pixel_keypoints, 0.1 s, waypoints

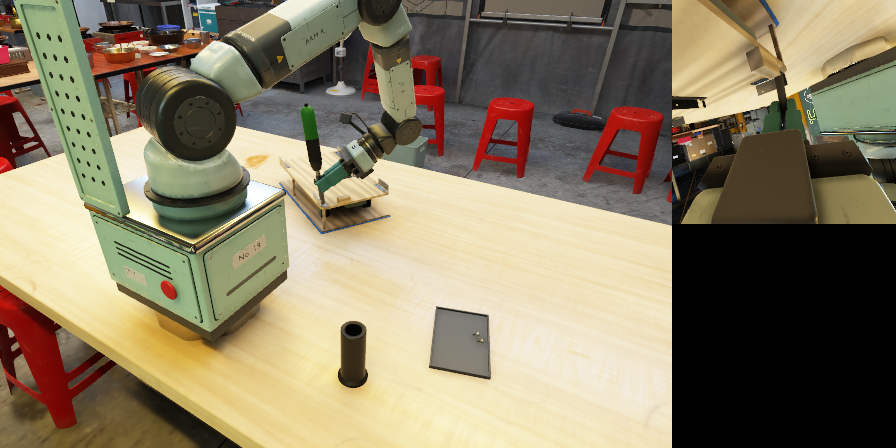R -31 -93 1045, -80 59 12, 16 40 -90, 11. Camera 579, -1 -86 -51

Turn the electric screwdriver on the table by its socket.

R527393500485438496486441505
